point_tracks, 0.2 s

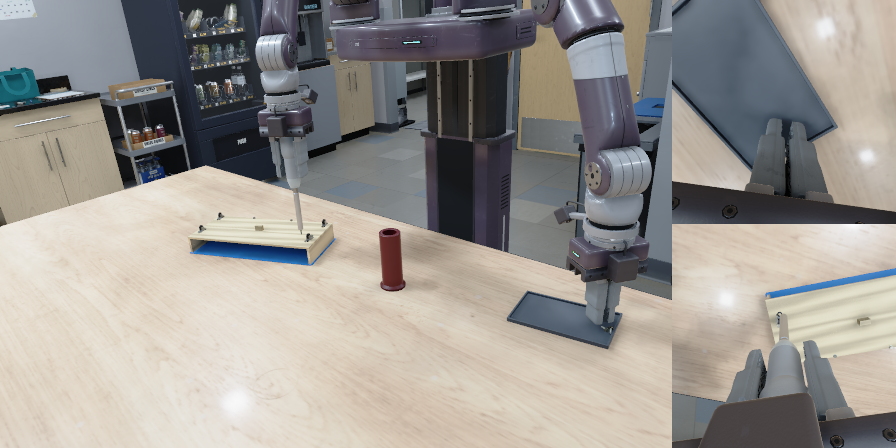R -88 -108 1018, 9 92 37, -92 -6 38, 36. L 402 134 771, 10 91 39, 99 -15 9, 7. Base. Camera 487, -10 -92 -39
0: (283.2, 109.1, 0.973)
1: (303.5, 169.6, 1.007)
2: (278.9, 169.0, 1.029)
10: (607.7, 240.2, 0.724)
11: (607.6, 309.8, 0.772)
12: (590.7, 312.8, 0.770)
base: (0.000, 0.000, 0.000)

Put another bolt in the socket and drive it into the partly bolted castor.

0: (283.2, 108.7, 0.973)
1: (295.5, 169.0, 1.014)
2: (286.6, 168.8, 1.022)
10: (607.1, 244.5, 0.727)
11: (607.6, 313.6, 0.775)
12: (589.9, 316.7, 0.773)
